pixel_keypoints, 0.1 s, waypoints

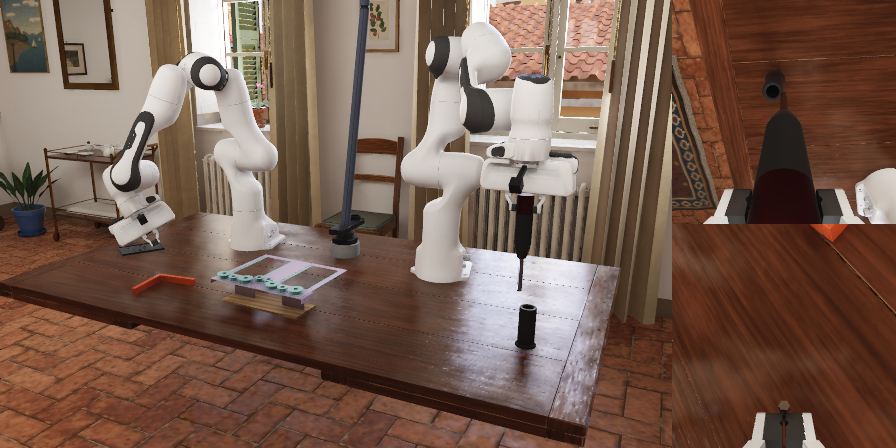R -602 59 2023, 52 85 -3, -82 49 -30, 2. L 423 -39 1364, 1 96 27, -86 -12 49, 37. Camera 669, -1 -96 -27

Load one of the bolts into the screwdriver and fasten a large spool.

R299494465325532455322534455 L647385513636462513655466512
